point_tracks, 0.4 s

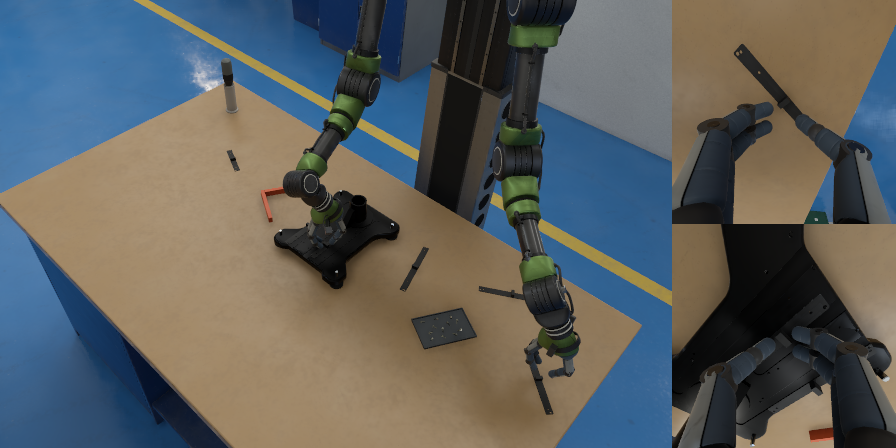R -29 49 1746, -4 72 70, -99 9 -14, 18, tips 0 -18 145, 12 17 146, -12 17 146. L 502 345 1451, -3 69 72, 75 49 -44, 24, tips 0 21 145, 12 -20 147, -12 -20 147. Base. Camera 1330, 2 -70 -71
0: (325.9, 209.5, 1.662)
1: (331.4, 239.2, 1.748)
2: (318.4, 240.4, 1.743)
3: (0.000, -0.018, 0.145)
4: (0.012, 0.017, 0.146)
5: (-0.012, 0.017, 0.146)
10: (558.5, 338.8, 1.365)
11: (552.1, 371.9, 1.442)
12: (535.4, 361.0, 1.461)
13: (0.000, 0.021, 0.145)
14: (0.012, -0.020, 0.147)
15: (-0.012, -0.020, 0.147)
base: (0.000, 0.000, 0.000)

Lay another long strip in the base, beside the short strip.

0: (325.9, 209.7, 1.662)
1: (331.6, 239.4, 1.749)
2: (318.1, 240.7, 1.743)
3: (0.000, -0.019, 0.146)
4: (0.012, 0.018, 0.146)
5: (-0.012, 0.016, 0.146)
10: (555.6, 340.8, 1.370)
11: (549.5, 375.1, 1.444)
12: (534.1, 362.5, 1.468)
13: (0.000, 0.022, 0.145)
14: (0.012, -0.021, 0.147)
